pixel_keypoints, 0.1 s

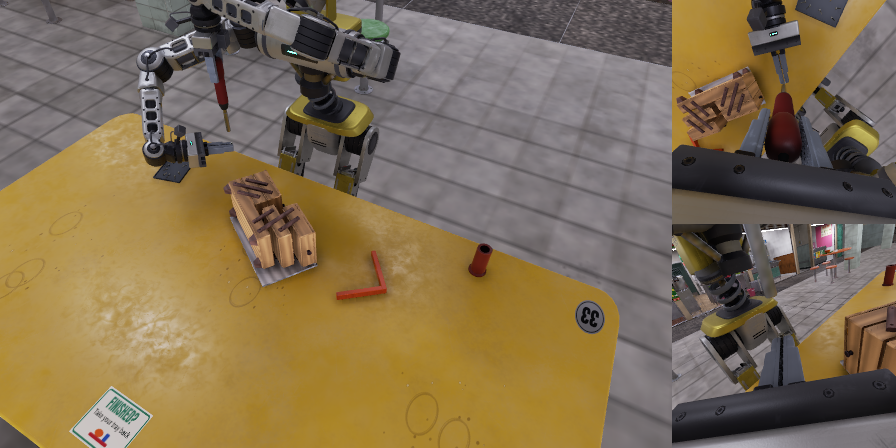R -318 -230 1373, 95 -14 29, 30 70 -65, 2. L -311 -392 1203, -1 69 72, 14 -72 68, 34. Base. Camera 1008, 0 -68 -73

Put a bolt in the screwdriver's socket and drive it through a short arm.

R351389500393382498394386502 L371207499382271490380278509 B500500500
